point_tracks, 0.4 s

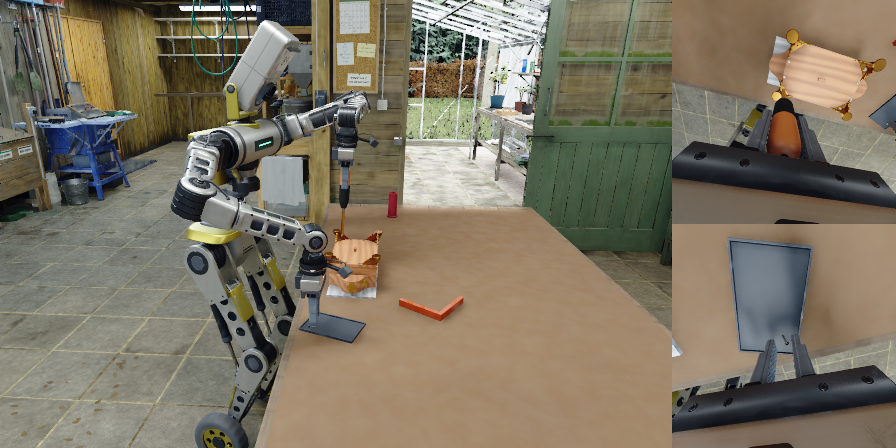R -55 231 1190, 0 95 32, -12 32 -94, 22. L 30 -131 1493, -4 92 39, -7 39 -92, 34. Base. Camera 646, 0 -95 -32
0: (312.7, 270.6, 1.152)
1: (314.7, 309.6, 1.210)
2: (312.1, 317.7, 1.171)
10: (345.9, 145.2, 1.447)
11: (343.8, 184.8, 1.469)
12: (344.7, 179.6, 1.518)
base: (0.000, 0.000, 0.000)

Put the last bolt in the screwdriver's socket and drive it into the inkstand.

0: (312.6, 270.6, 1.152)
1: (314.7, 309.5, 1.210)
2: (312.0, 317.7, 1.171)
10: (345.1, 145.9, 1.449)
11: (343.1, 184.9, 1.476)
12: (343.9, 180.7, 1.516)
